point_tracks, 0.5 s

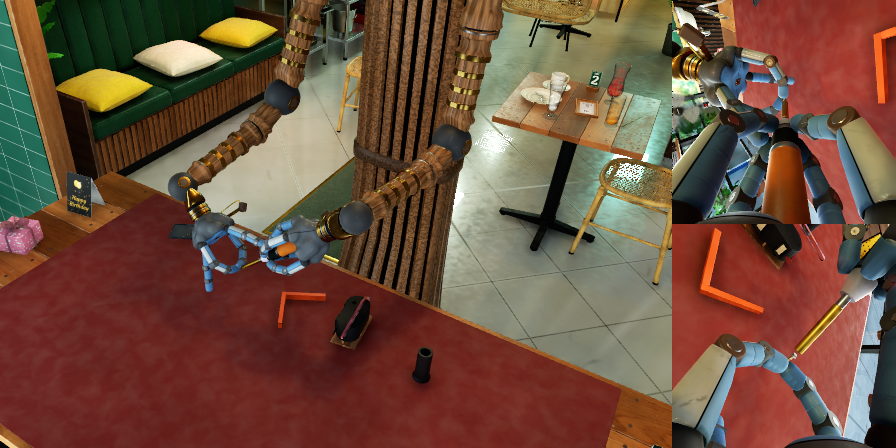R -271 130 1691, 56 83 -5, -51 30 -81, 0, tips 0 -7 162, 137 0 165, 0 8 162, -140 0 163. L -171 81 1617, -78 34 53, 61 21 77, 25, tips 0 24 178, 22 0 178, 0 -21 178, -23 0 178. Base. Camera 1267, 4 -81 -58
0: (213.6, 233.8, 1.697)
1: (239.7, 268.3, 1.700)
2: (235.1, 270.9, 1.683)
3: (0.000, -0.007, 0.162)
4: (0.137, 0.000, 0.165)
5: (0.000, 0.008, 0.162)
6: (-0.140, 0.000, 0.163)
10: (304.6, 238.8, 1.554)
11: (276.4, 255.0, 1.634)
12: (264.8, 252.2, 1.600)
13: (0.000, 0.024, 0.178)
14: (0.022, 0.000, 0.178)
15: (0.000, -0.021, 0.178)
16: (-0.023, 0.000, 0.178)
base: (0.000, 0.000, 0.000)

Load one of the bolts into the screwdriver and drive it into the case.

0: (213.4, 233.5, 1.697)
1: (239.5, 268.0, 1.699)
2: (234.8, 270.6, 1.683)
3: (0.000, -0.006, 0.162)
4: (0.136, 0.000, 0.165)
5: (0.000, 0.007, 0.162)
6: (-0.141, 0.000, 0.163)
10: (304.8, 238.5, 1.554)
11: (274.9, 254.1, 1.630)
12: (267.0, 252.2, 1.607)
13: (0.002, -0.002, 0.161)
14: (-0.006, -0.002, 0.161)
15: (-0.001, 0.020, 0.146)
16: (0.011, 0.001, 0.156)
